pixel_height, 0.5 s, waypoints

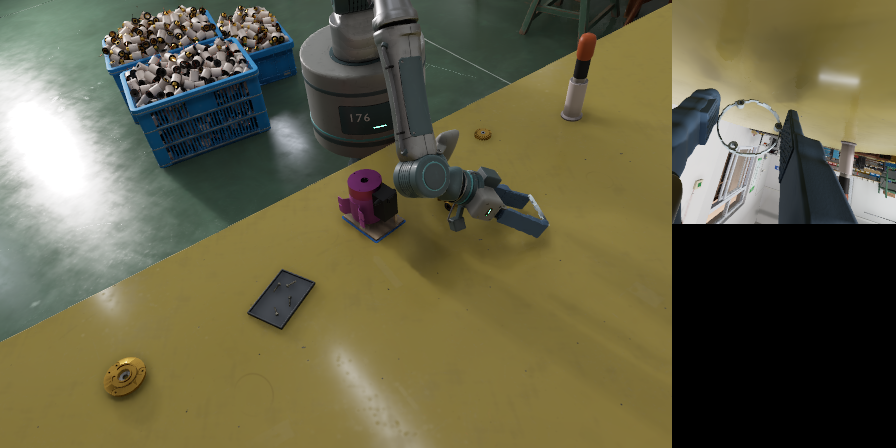R 271 749 758, 81 55 20, -24 -1 97, 66. Base. Camera 781, -9 71 70, 99 13 0

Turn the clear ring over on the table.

R517207023495496526496
